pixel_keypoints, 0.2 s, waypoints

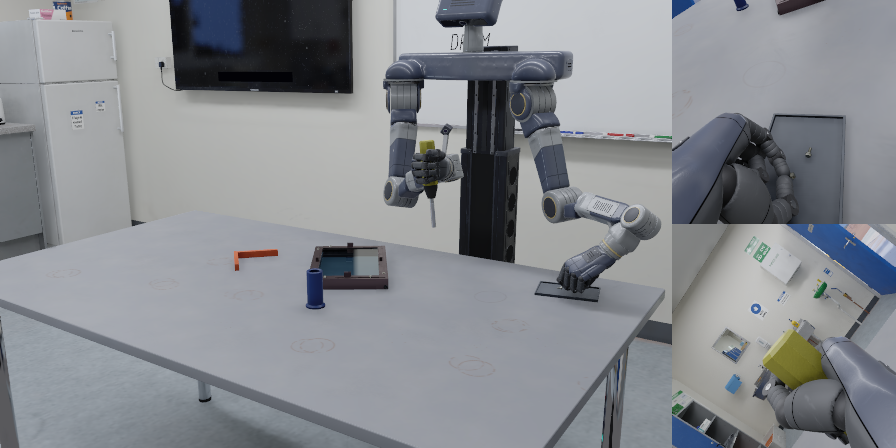R 242 -147 1639, 23 9 -97, -97 -1 -23, 0, tips 36 65 102, 20 35 71, 6 33 71, -9 29 68, -21 29 65. L 590 166 1722, -1 83 56, 99 -7 13, 0, tips 18 -39 106, 20 -52 108, 7 -44 67, -10 -41 60, -21 -40 55. Base. Camera 602, -2 -97 -24

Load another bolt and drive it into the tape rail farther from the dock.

R583404500605406500597406500t497507496i502510483m500512486r499514484l499512480 L745535499739593499731594499t501495498i500505497m500500497r500499497l500500499 B500500500
